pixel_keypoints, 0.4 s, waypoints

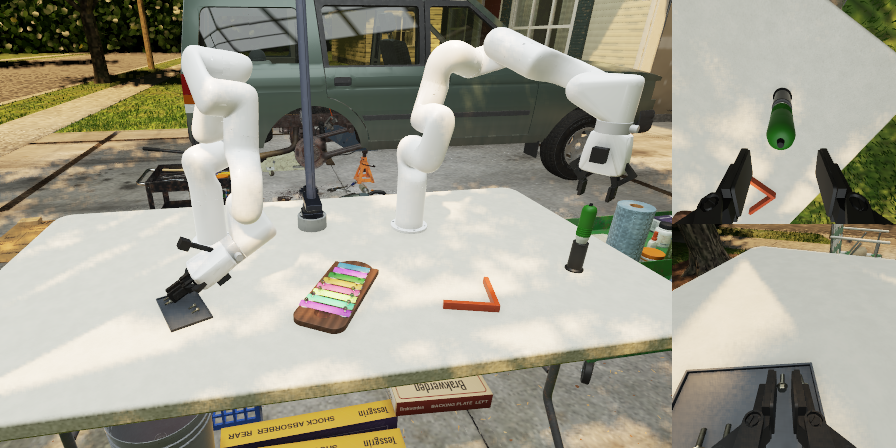R -388 163 1020, -77 60 -22, -50 -35 79, 14. L 674 -88 1073, 0 91 41, 64 31 -70, 60. Camera 1360, 0 -91 -41

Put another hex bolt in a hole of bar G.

R380556498341607498338596498 L769380500
